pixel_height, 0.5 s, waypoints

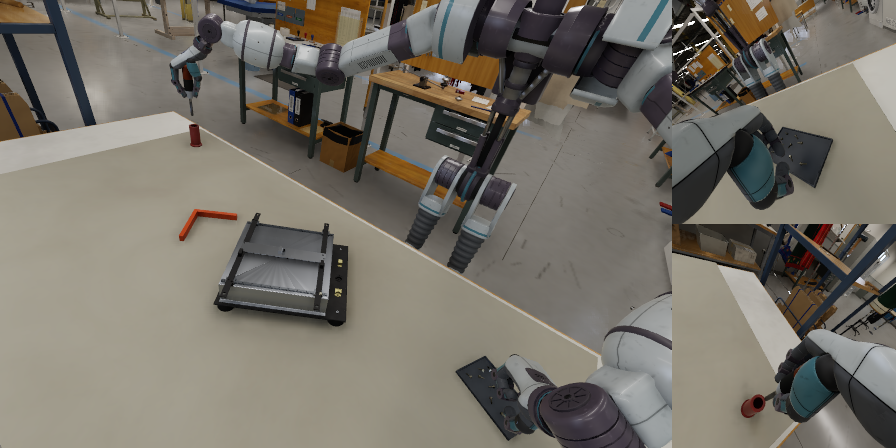R -516 433 1299, 7 100 -1, -100 7 5, 18, tips 22 36 152, 34 73 154, 9 77 154. L 419 599 273, 1 100 5, -20 6 -98, 2, tips 24 -42 133, 27 -75 135, 9 -54 93. Base. Camera 652, 9 60 79, 99 -15 0

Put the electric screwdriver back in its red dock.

R189094210501500501485t501523493i498488496m500490496 L503405054500500500501t500500500i500500500m500500500 B500500500
